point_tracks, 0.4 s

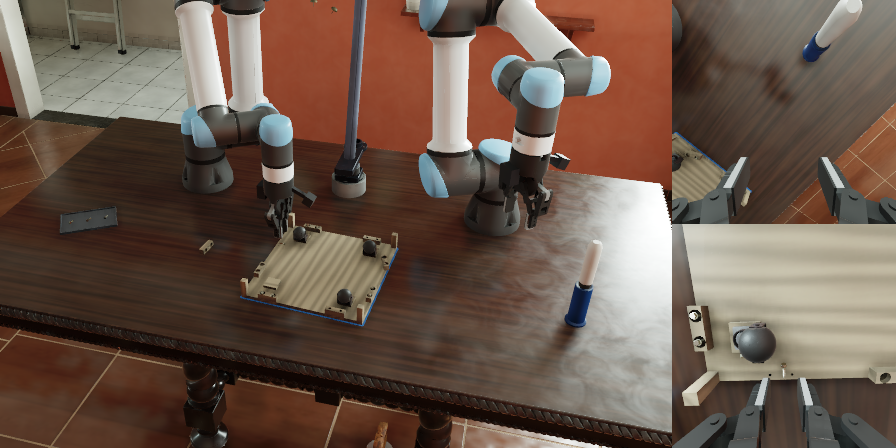R -142 6 1789, -1 83 56, -35 52 -78, 26. L 376 -25 1430, 0 82 57, 43 51 -74, 63. Camera 1075, 1 -83 -56
0: (277.7, 185.0, 1.722)
1: (283.2, 220.7, 1.807)
2: (275.9, 230.1, 1.771)
10: (528.1, 159.4, 1.362)
11: (531.7, 221.2, 1.399)
12: (506.5, 200.9, 1.461)

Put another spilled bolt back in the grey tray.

0: (278.3, 185.2, 1.721)
1: (282.7, 222.3, 1.801)
2: (277.6, 228.9, 1.776)
10: (528.2, 159.4, 1.362)
11: (531.8, 221.2, 1.399)
12: (506.5, 200.9, 1.461)
